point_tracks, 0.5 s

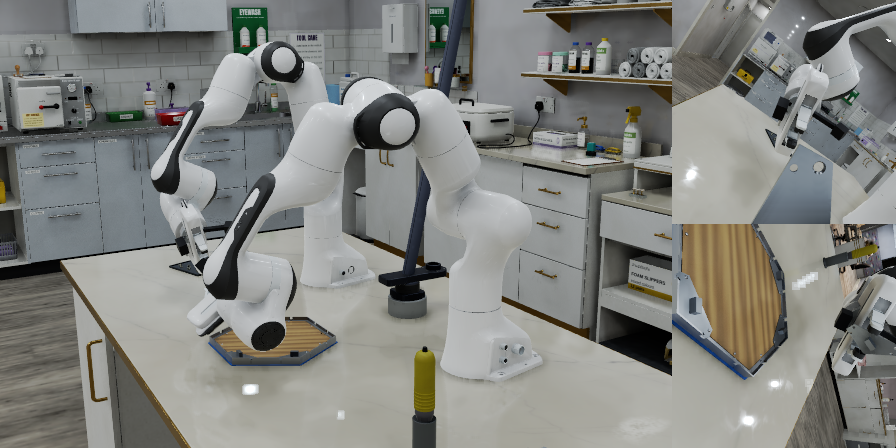R -333 79 2030, 44 56 -70, -8 -75 -66, 30. L -258 130 1758, -46 -31 83, 73 -67 15, 37. Camera 707, -2 -97 -23
0: (189.1, 227.2, 2.113)
1: (205.9, 260.9, 2.046)
2: (202.1, 246.8, 2.013)
10: (237.3, 303.0, 1.658)
11: (227.6, 272.9, 1.763)
12: (208.1, 290.7, 1.754)

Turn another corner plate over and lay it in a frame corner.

0: (193.8, 241.3, 2.020)
1: (207.7, 269.4, 1.930)
2: (211.3, 250.4, 1.916)
10: (233.8, 301.8, 1.691)
11: (224.3, 268.7, 1.790)
12: (204.2, 283.2, 1.780)
